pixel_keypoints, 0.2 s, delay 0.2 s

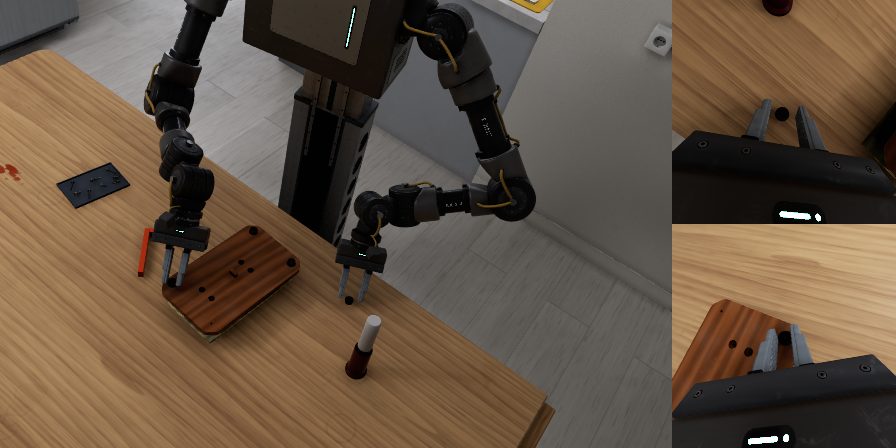R -348 116 1397, -22 97 9, -98 -21 -5, 19. L 36 163 1525, -23 94 25, -97 -23 -2, 35. Base. Camera 1250, 17 -66 -73

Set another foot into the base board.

R347502504344586503329582504 L526531500 B500500500
